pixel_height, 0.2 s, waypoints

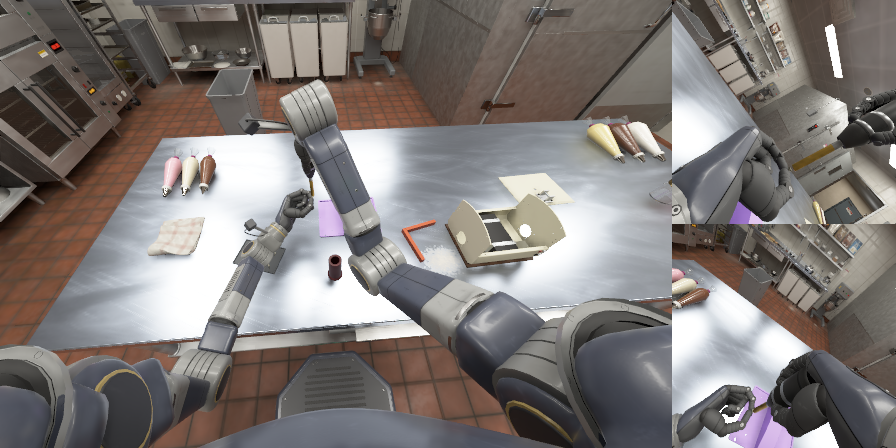R -73 367 459, -4 100 7, -8 -7 99, 26, tips 15 29 123, 24 68 125, 7 71 125, -10 43 56, -21 42 51. L -65 502 471, 94 -24 25, 27 4 -96, 0, tips 18 -39 106, 19 -51 108, 7 -45 63, -10 -43 56, -22 -42 51. Base. Camera 673, 0 80 59, 100 0 0

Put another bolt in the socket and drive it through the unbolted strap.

R306163307500500500485t503529488i497487496m500483494r499500500l501499500 L314197170t502486492i503513490m500500500r500500500l500500500
